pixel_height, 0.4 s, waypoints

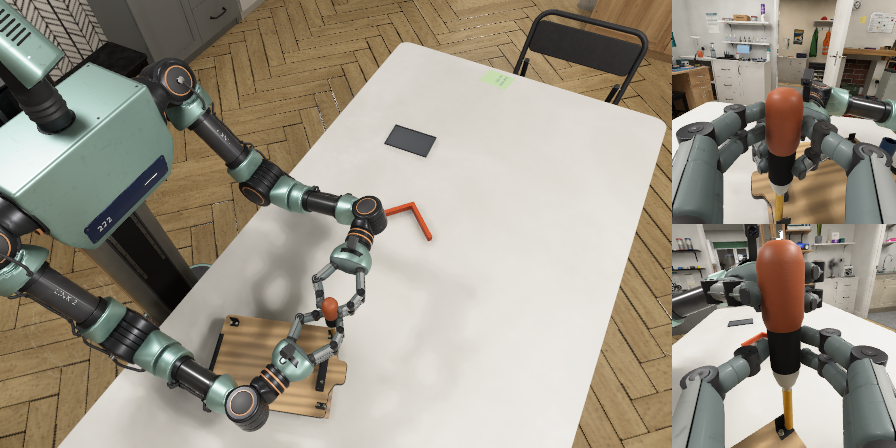R -58 886 352, 66 0 75, 75 0 -66, 22, tips 0 -19 145, 12 20 146, -12 20 146. L -52 836 361, -37 1 -93, -93 0 37, 28, tips 0 22 145, 12 -22 146, -12 -22 146. Base. Camera 1088, -4 83 56, 100 5 0

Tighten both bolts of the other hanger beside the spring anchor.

R329320197500500501485t500531484i500473488m500474489 L331306247501500500485t500469485i500527488m500525490 B500500500
